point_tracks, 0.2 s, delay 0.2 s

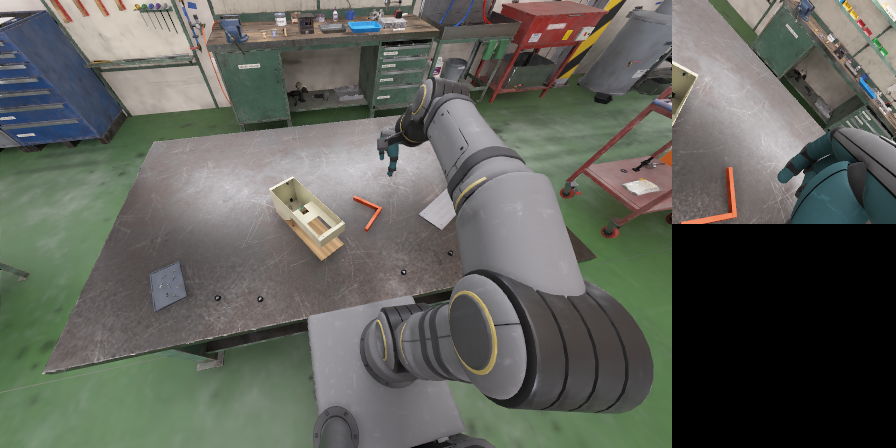R 122 -150 549, 0 60 80, -20 -79 58, 32, tips 13 7 104, 13 66 105, 5 36 62. Base. Camera 1493, 0 -59 -80
0: (395.4, 113.6, 0.453)
1: (388.4, 168.8, 0.534)
2: (381.4, 155.5, 0.564)
3: (0.013, 0.007, 0.104)
4: (0.013, 0.066, 0.105)
5: (0.005, 0.036, 0.062)
base: (0.000, 0.000, 0.000)

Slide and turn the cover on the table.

0: (395.4, 113.6, 0.453)
1: (387.3, 166.6, 0.539)
2: (382.5, 157.5, 0.559)
3: (0.013, 0.020, 0.104)
4: (0.014, 0.052, 0.103)
5: (0.005, 0.036, 0.059)
